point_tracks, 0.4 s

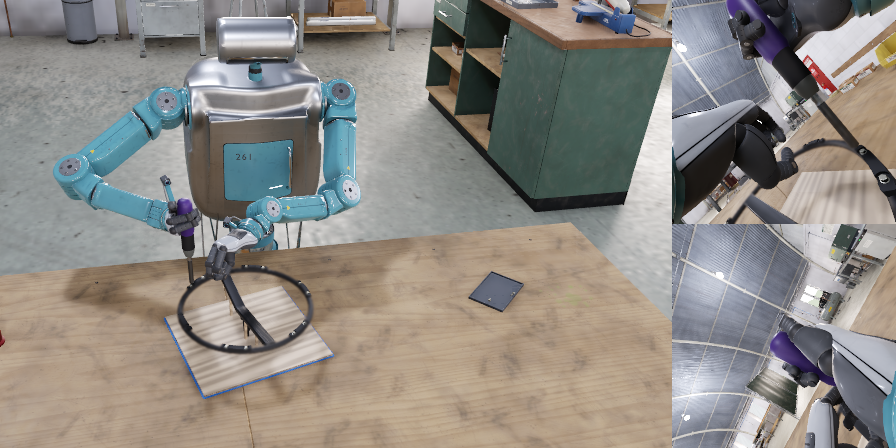R -283 -24 1517, 89 -19 -41, -30 45 -85, 0, tips 67 95 78, 21 30 75, 5 28 63. L -277 131 1570, -32 94 -10, 25 19 95, 3, tips 17 -34 107, 18 -61 108, 6 -44 74. Base. Camera 1093, 5 -85 -52
0: (162.4, 222.6, 1.566)
1: (207.7, 210.3, 1.526)
2: (203.6, 214.2, 1.509)
3: (0.067, 0.095, 0.078)
4: (0.021, 0.030, 0.075)
5: (0.005, 0.028, 0.063)
10: (230.7, 230.9, 1.582)
11: (214.8, 281.3, 1.581)
12: (210.5, 280.2, 1.559)
13: (0.017, -0.034, 0.107)
14: (0.018, -0.061, 0.108)
15: (0.006, -0.044, 0.074)
base: (0.000, 0.000, 0.000)

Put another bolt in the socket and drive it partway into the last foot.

0: (161.9, 218.7, 1.561)
1: (207.5, 206.5, 1.520)
2: (203.4, 210.4, 1.504)
3: (0.064, 0.095, 0.080)
4: (0.022, 0.031, 0.066)
5: (0.006, 0.033, 0.057)
10: (230.7, 230.8, 1.582)
11: (214.9, 281.2, 1.581)
12: (210.5, 280.1, 1.559)
15: (0.006, -0.044, 0.075)
